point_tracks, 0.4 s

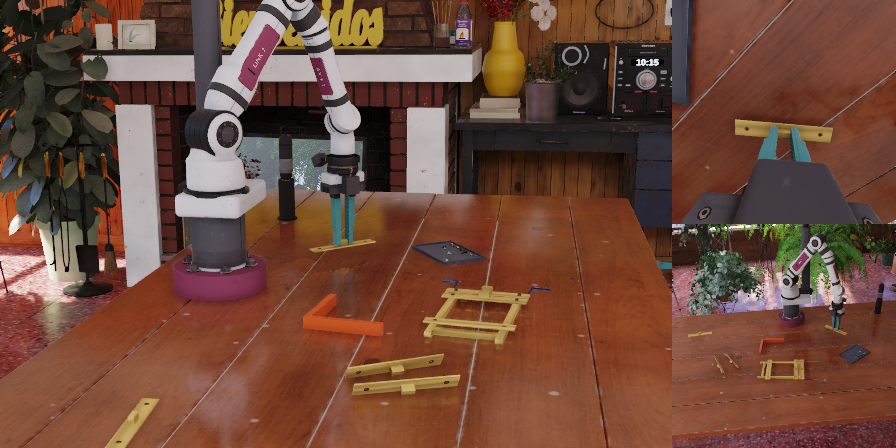R 14 29 1954, 0 97 23, -85 13 -51, 17. Camera 514, -1 -97 -23
0: (341.8, 179.6, 1.926)
1: (349.6, 235.8, 1.963)
2: (334.3, 238.2, 1.944)

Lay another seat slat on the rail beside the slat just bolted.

0: (367.9, 180.9, 1.843)
1: (375.9, 240.1, 1.876)
2: (360.3, 241.7, 1.864)
